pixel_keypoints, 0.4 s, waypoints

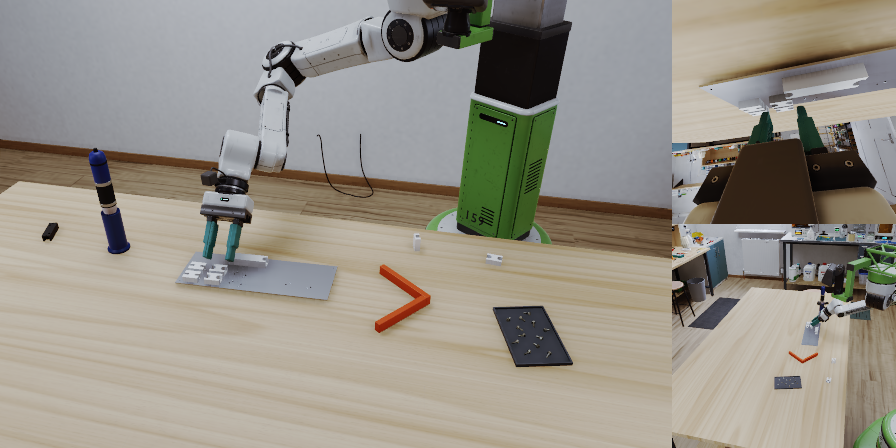R -236 60 1178, -14 97 -22, 98 10 -16, 37. Base. Camera 721, 0 -85 -53

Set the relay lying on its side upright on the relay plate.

R385353426359439425387443424 B500500500
